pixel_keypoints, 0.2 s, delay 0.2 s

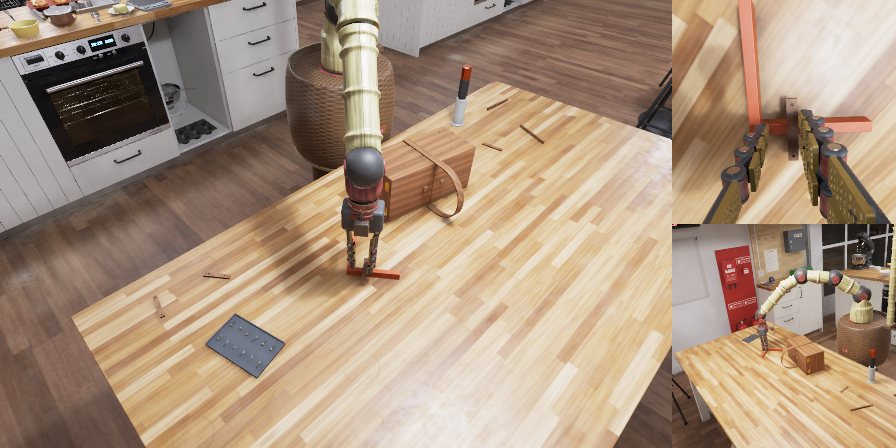R 63 90 1059, 2 73 68, 99 8 -12, 30. Base. Camera 1587, -2 -74 -67

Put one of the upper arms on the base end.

R529500498 B500500500
